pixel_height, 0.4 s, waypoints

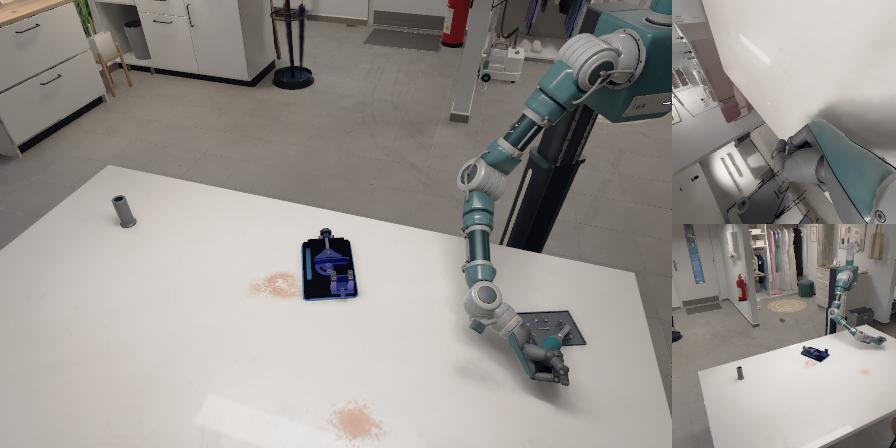R 473 789 448, 79 -34 -50, 4 85 -52, 0, tips 35 65 102, 20 39 66, 5 36 69, -9 30 67, -21 28 66. Base. Camera 886, 0 66 75, 100 0 0

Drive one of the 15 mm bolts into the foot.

R578369098500500500500t499502499i499505490m500506486r498511484l499512480 B500500500
